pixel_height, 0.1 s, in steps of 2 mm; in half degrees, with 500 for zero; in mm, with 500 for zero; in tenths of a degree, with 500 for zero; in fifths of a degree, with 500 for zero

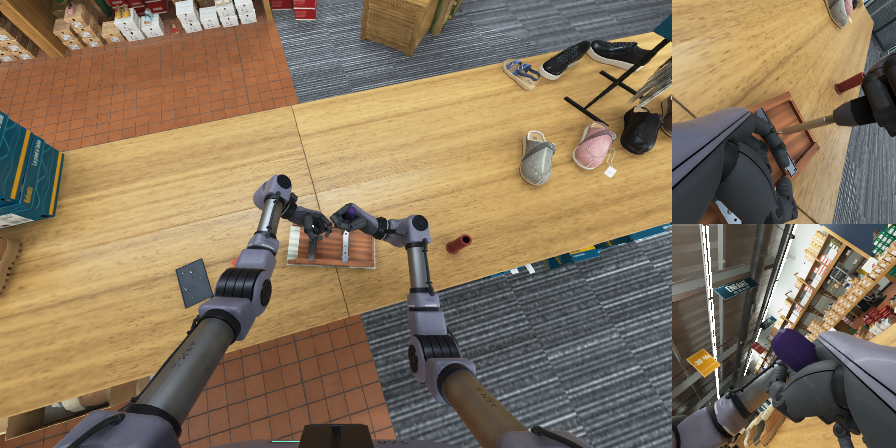R -18 616 229, -87 -12 -48, -44 -23 87, 0, tips 35 64 103, 21 39 66, 5 38 66, -11 33 62, -26 31 59. L -38 765 244, 49 30 -82, -58 -59 -56, 3, tips 15 -34 108, 22 -60 109, 5 -43 74, -11 -40 66, -27 -38 60. Base. Head 0 69. Camera 1645, 0 93 36, 100 0 0

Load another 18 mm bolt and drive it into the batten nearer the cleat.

R329220504493502491500t500502499i500506493m501509491r500508491l498509487 L323242438489500510501t500501500i499500500m500500500r500500500l500500499 B500500500
